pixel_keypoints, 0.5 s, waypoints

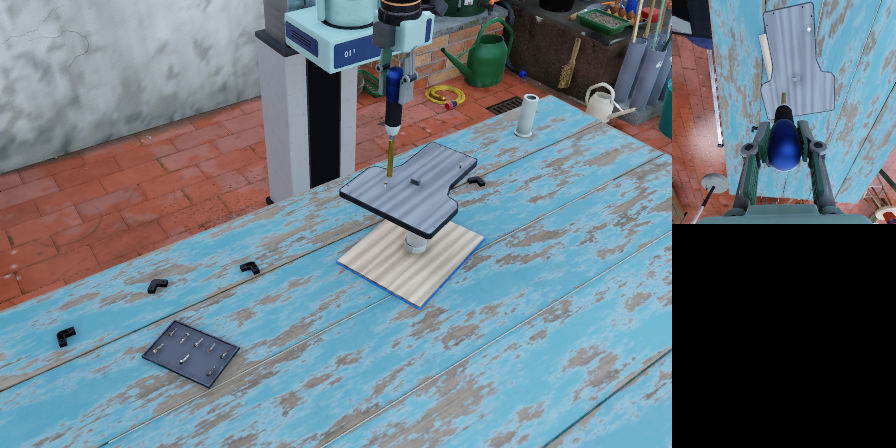R 103 -232 1021, 1 76 65, 69 47 -55, 34. Base. Camera 878, 0 -76 -65

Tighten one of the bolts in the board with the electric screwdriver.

R560200498547294496566307501
